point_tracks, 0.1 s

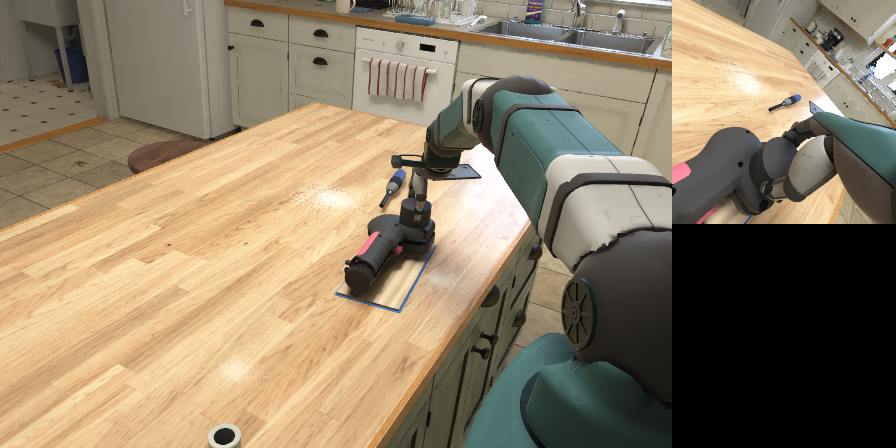R 172 -32 1234, -9 87 48, 5 -47 88, 52, tips 16 13 125, 24 80 125, 7 80 125. Base. Camera 653, 4 -88 -47
0: (425.2, 155.7, 1.177)
1: (417.0, 215.9, 1.202)
2: (414.5, 200.6, 1.266)
3: (0.016, 0.013, 0.125)
4: (0.024, 0.080, 0.125)
5: (0.007, 0.080, 0.125)
base: (0.000, 0.000, 0.000)

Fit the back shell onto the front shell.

0: (424.9, 155.6, 1.176)
1: (416.4, 214.1, 1.208)
2: (414.4, 202.1, 1.258)
3: (0.017, 0.040, 0.119)
4: (0.023, 0.067, 0.124)
5: (0.006, 0.066, 0.122)
